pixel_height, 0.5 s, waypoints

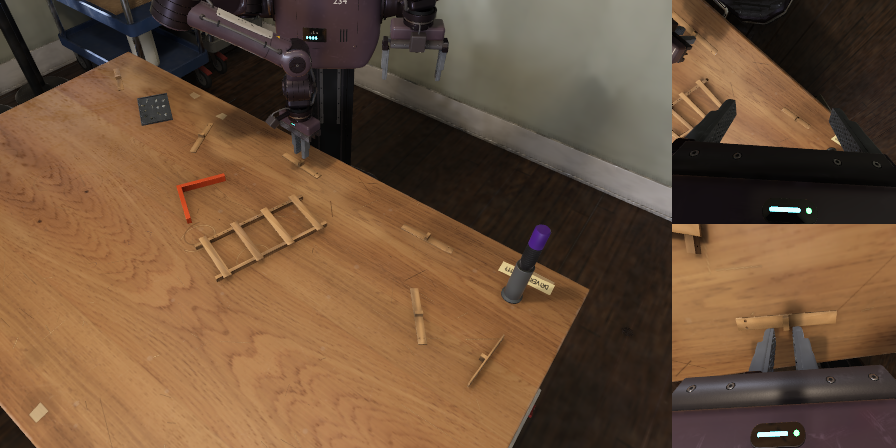R -89 909 1079, 0 100 0, -74 0 67, 20. L 176 622 1013, 0 100 0, 100 0 -3, 110. Base. Camera 964, 1 75 66, 100 -1 0

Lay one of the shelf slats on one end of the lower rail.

R300160017500500500500 L410073342 B500500500
